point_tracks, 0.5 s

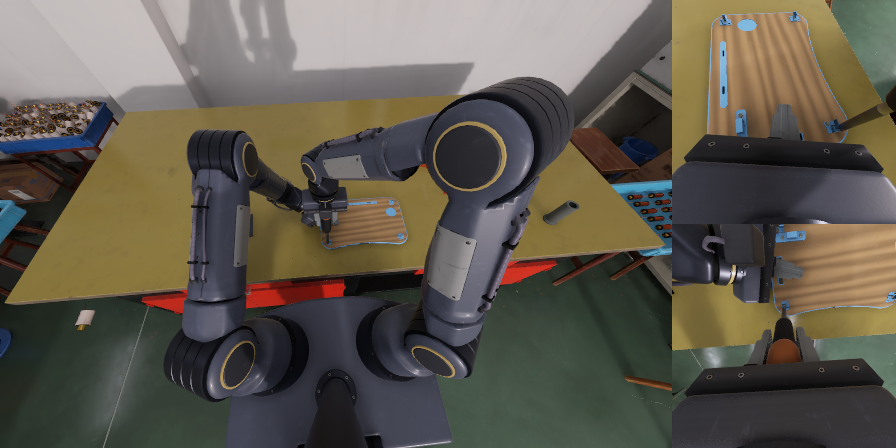R -28 -10 654, 0 52 85, 100 -7 5, 34. L -4 -8 810, 76 44 48, -17 85 -51, 0. Base. Camera 718, 0 -51 -86
0: (323.5, 193.6, 0.552)
1: (315.9, 220.4, 0.653)
2: (334.5, 219.0, 0.655)
10: (306.6, 205.1, 0.752)
11: (333.4, 223.2, 0.805)
12: (334.3, 218.6, 0.815)
base: (0.000, 0.000, 0.000)

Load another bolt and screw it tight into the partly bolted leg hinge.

0: (323.3, 194.7, 0.553)
1: (317.6, 221.1, 0.654)
2: (332.6, 220.0, 0.656)
10: (306.7, 205.8, 0.754)
11: (333.2, 224.3, 0.806)
12: (334.3, 218.8, 0.819)
